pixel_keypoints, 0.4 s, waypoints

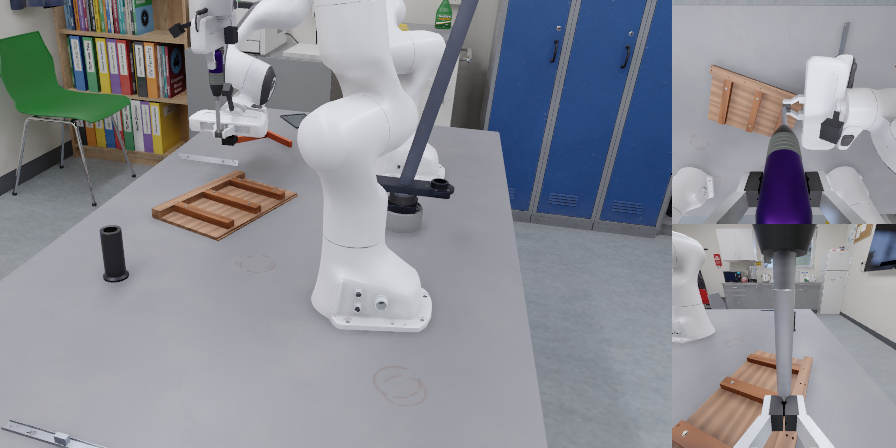R -292 -228 1546, -19 50 -84, -98 -12 15, 2. L -285 -386 1457, -3 90 44, 19 -43 88, 35. Camera 632, 5 -90 -44

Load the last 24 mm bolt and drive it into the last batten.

R400329494390363500379361501 L378182503382259491379261512
